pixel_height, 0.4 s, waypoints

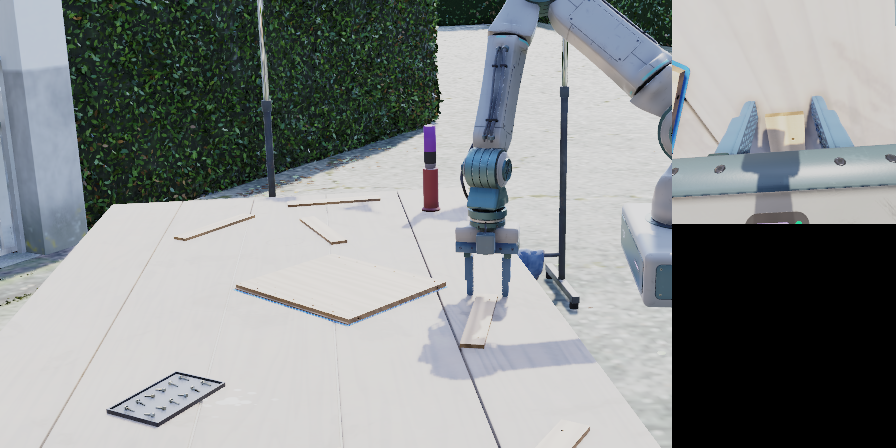R 252 560 1646, 0 100 -1, 97 0 -25, 52. Base. Camera 574, -1 25 97, 100 4 0

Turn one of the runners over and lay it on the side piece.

R487289015500500500499 B500500500
